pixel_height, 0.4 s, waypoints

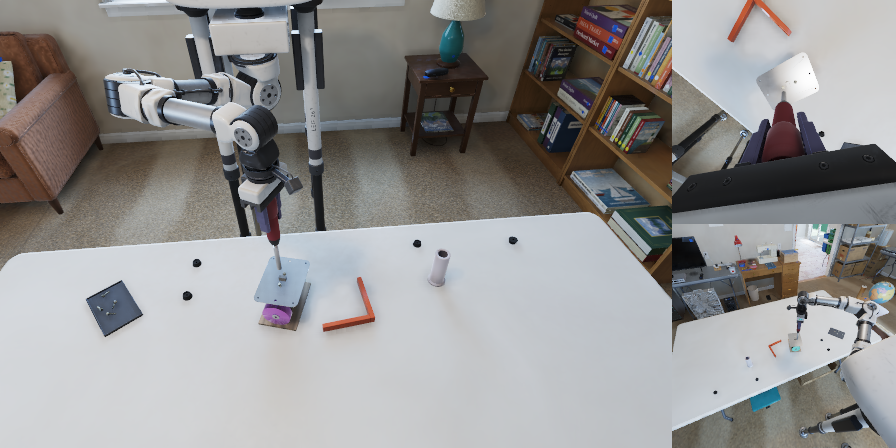R -148 575 623, 1 100 0, -41 0 -91, 37. Base. Camera 851, -1 69 73, 100 1 0

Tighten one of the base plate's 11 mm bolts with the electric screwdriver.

R274220275500500500464 B500500500
